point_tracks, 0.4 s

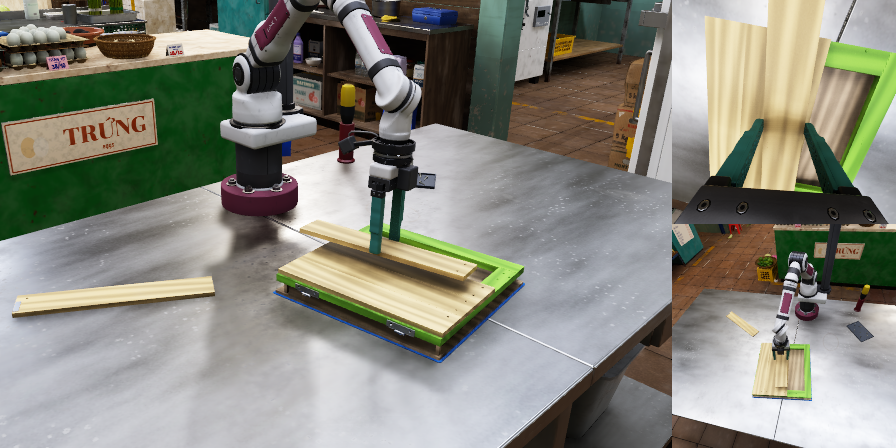R 83 27 1134, -6 94 35, 53 -27 80, 57. Camera 559, 2 -92 -40
0: (390.3, 170.6, 1.092)
1: (373.0, 246.0, 1.103)
2: (394.8, 232.9, 1.165)

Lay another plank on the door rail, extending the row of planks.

0: (425.2, 173.7, 1.134)
1: (408.4, 245.1, 1.150)
2: (427.6, 234.7, 1.201)
